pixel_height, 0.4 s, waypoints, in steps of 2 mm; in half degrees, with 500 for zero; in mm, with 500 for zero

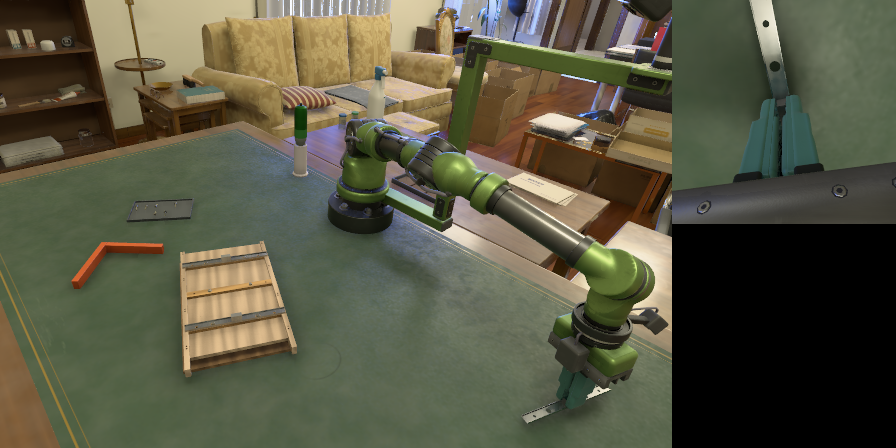R 383 539 406, 4 100 -6, 37 -7 -93, 7. Camera 1331, 3 53 85, 100 -5 0

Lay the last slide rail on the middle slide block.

R479336423502501501493
